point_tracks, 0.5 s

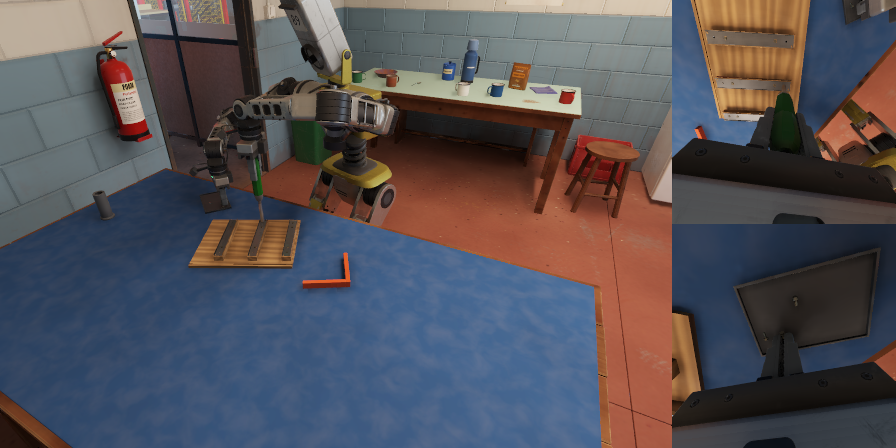R -423 -86 1447, 1 84 55, -42 -49 76, 4. L -251 -156 1199, 1 84 55, 20 -54 82, 28. Base. Camera 734, -1 -84 -55
0: (217.6, 171.4, 1.381)
1: (223.9, 201.7, 1.438)
2: (222.7, 198.9, 1.456)
10: (250.0, 136.5, 1.133)
11: (257.7, 170.0, 1.218)
12: (252.1, 176.6, 1.179)
base: (0.000, 0.000, 0.000)

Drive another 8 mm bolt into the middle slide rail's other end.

0: (217.6, 171.7, 1.382)
1: (223.7, 201.8, 1.440)
2: (222.7, 199.4, 1.455)
10: (250.0, 136.6, 1.133)
11: (256.1, 172.1, 1.207)
12: (253.7, 174.9, 1.190)
